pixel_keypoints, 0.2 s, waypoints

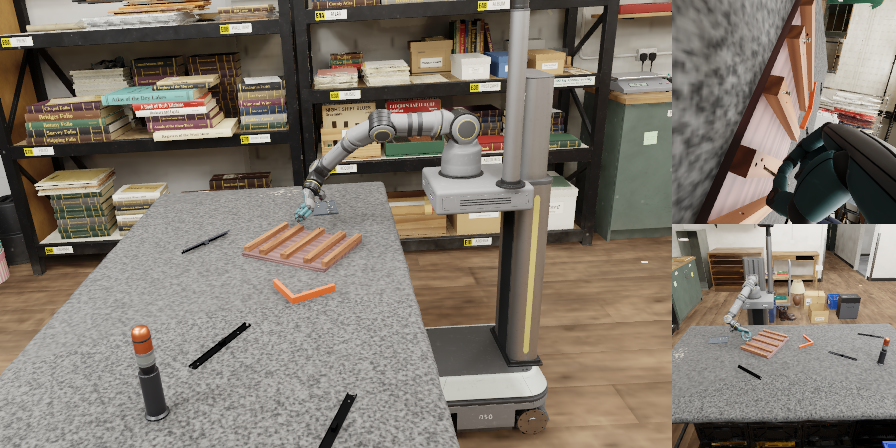R -140 -12 1966, -68 74 1, 35 33 -88, 0, tips 15 34 90, 16 44 91, 6 36 58. Base. Camera 743, -6 -93 -36

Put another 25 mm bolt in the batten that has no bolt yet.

R482456501458493503460497498t501501499i500499499m500500500 B500500500
